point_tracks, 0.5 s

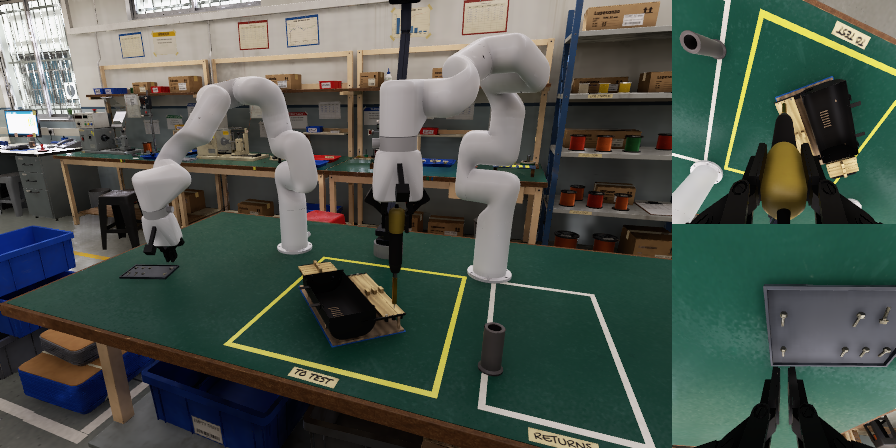R -531 95 1310, 4 84 54, -100 0 8, 8. L 128 -7 871, 2 95 30, -100 1 4, 35. Camera 530, -2 -95 -30
0: (158.9, 220.9, 1.245)
1: (173.3, 252.6, 1.308)
2: (164.9, 252.6, 1.311)
10: (396.6, 163.3, 0.834)
11: (382.5, 219.7, 0.872)
12: (408.3, 219.4, 0.869)

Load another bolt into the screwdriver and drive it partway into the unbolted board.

0: (160.1, 226.8, 1.250)
1: (174.2, 258.1, 1.314)
2: (165.3, 258.2, 1.315)
10: (396.2, 169.3, 0.838)
11: (390.3, 225.2, 0.874)
12: (399.7, 225.1, 0.873)
